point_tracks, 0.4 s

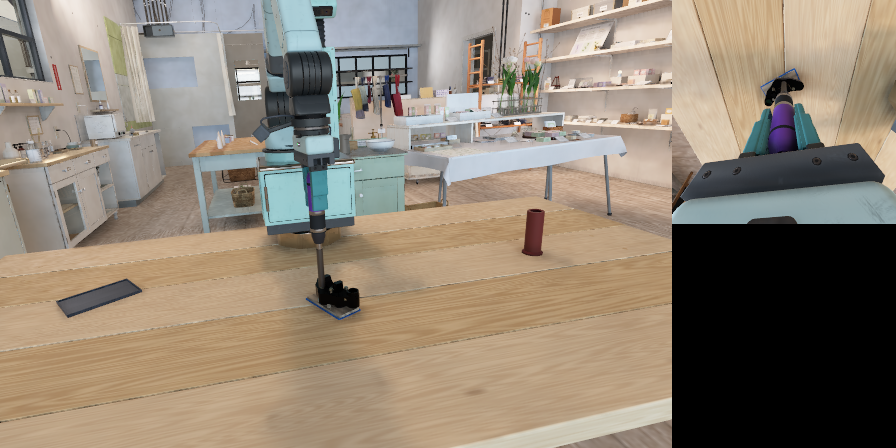R -37 -42 754, 5 95 30, -35 -26 90, 30. Camera 392, -6 -95 -29
0: (310.7, 135.0, 0.718)
1: (319.6, 203.3, 0.731)
2: (311.4, 197.7, 0.776)

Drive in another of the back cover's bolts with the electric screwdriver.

0: (310.4, 131.5, 0.716)
1: (316.9, 198.4, 0.743)
2: (313.5, 196.2, 0.761)
